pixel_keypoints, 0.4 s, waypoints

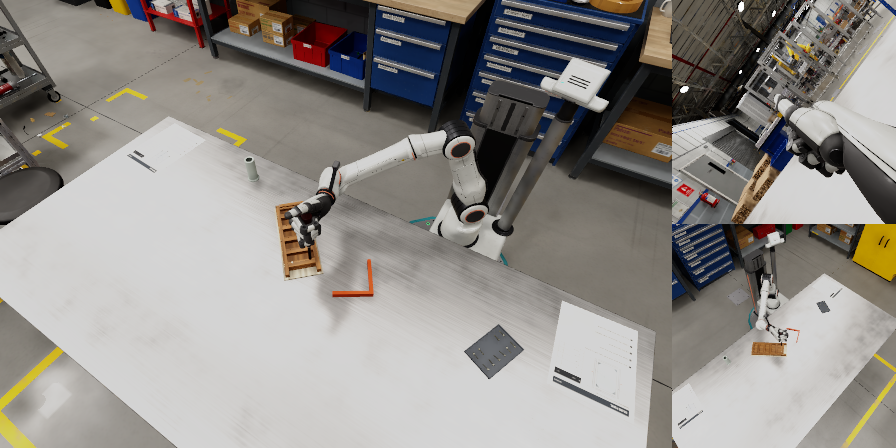R -49 50 1042, 33 70 -64, -94 21 -25, 0, tips 92 136 113, 31 56 92, 8 52 83, -17 52 74, -40 59 91. Base. Camera 1847, 0 -63 -78

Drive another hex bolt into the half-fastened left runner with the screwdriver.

R470483504485525503478527503t499501500i500503496m500503496r500501499l500501499 B500500500
